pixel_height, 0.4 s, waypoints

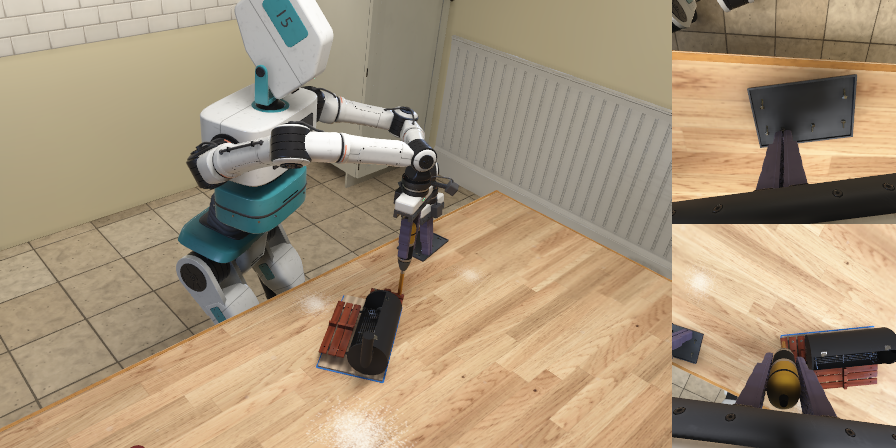R 229 897 1259, 0 100 -2, -47 -1 -88, 36. L 336 1077 1510, 14 98 -11, 61 0 79, 2. Base. Camera 1094, 3 55 83, 100 -6 0

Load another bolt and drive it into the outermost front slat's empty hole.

R406249191501500500490 L426249015500500500499 B500500500
